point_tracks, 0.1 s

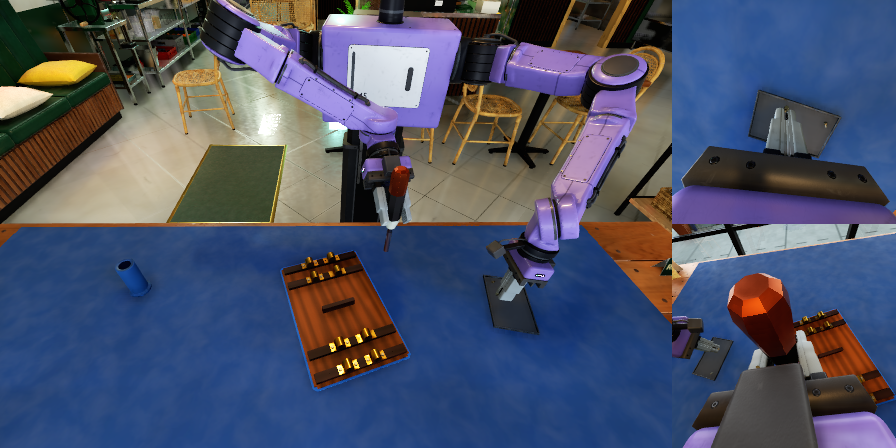R 119 -13 620, 13 96 -25, -98 10 -14, 35. L 380 155 694, -11 79 60, 6 -60 80, 3. Base. Camera 634, 2 -74 -68
0: (383.9, 162.0, 0.650)
1: (407.4, 215.1, 0.624)
2: (381.1, 217.8, 0.616)
10: (531.0, 252.8, 0.622)
11: (502.8, 288.3, 0.703)
12: (506.6, 296.2, 0.685)
base: (0.000, 0.000, 0.000)

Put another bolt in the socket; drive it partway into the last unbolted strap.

0: (383.9, 161.5, 0.650)
1: (405.3, 214.9, 0.623)
2: (383.2, 217.1, 0.616)
10: (521.4, 246.9, 0.645)
11: (479.2, 279.6, 0.716)
12: (483.8, 287.8, 0.695)
